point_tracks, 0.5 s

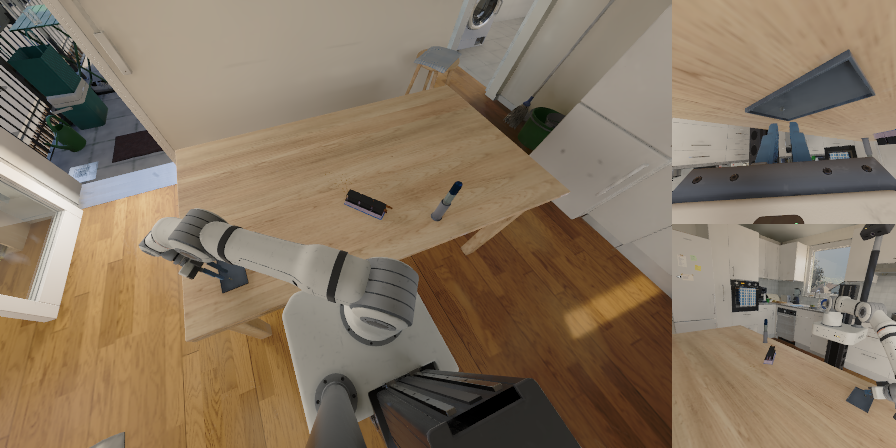R -410 180 832, 74 53 42, 31 -81 49, 14. Base. Camera 1612, 0 -51 -86
0: (187.9, 257.4, 0.782)
1: (218.7, 277.3, 0.823)
2: (223.9, 268.6, 0.840)
base: (0.000, 0.000, 0.000)

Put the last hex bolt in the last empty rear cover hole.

0: (192.8, 259.9, 0.796)
1: (222.7, 279.6, 0.837)
2: (227.8, 271.0, 0.854)
